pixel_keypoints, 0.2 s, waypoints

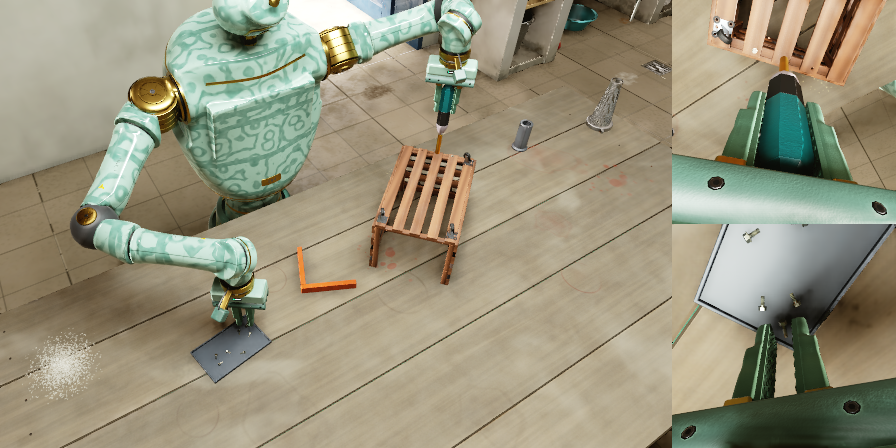R -201 211 1195, -1 70 71, -100 -6 4, 14. L 266 -285 1311, 0 69 72, -97 -17 16, 29. Base. Camera 1038, 1 -70 -72

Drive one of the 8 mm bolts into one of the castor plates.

R402591500416641500401640500 L616259502603325500612326504 B500500500
